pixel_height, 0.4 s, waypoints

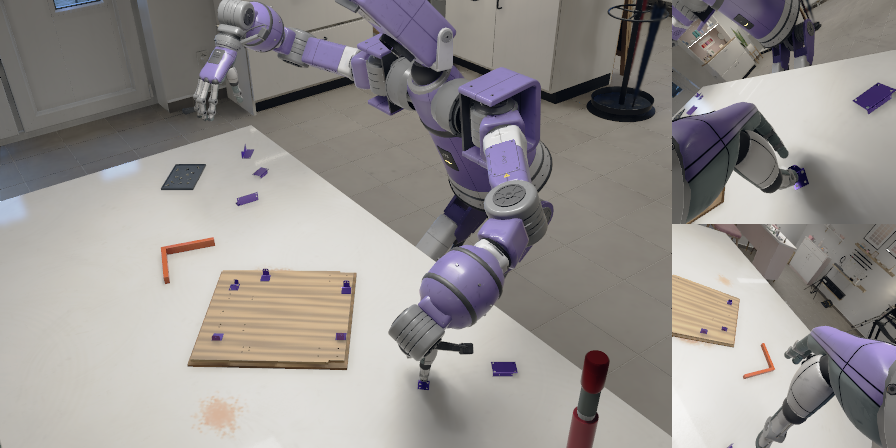R -309 667 1571, 0 100 0, -54 0 -84, 96, tips 15 -12 123, 21 106 124, 4 106 125, -13 107 122. L 114 947 946, 1 100 5, -10 5 -99, 9, tips 15 -29 125, 15 -64 125, 6 -44 74, -10 -41 66. Base. Camera 983, -3 55 84, 100 6 0

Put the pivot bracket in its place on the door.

R224106316 L423374016500500500501t500500500i500499500m500500500r500500500 B500500500
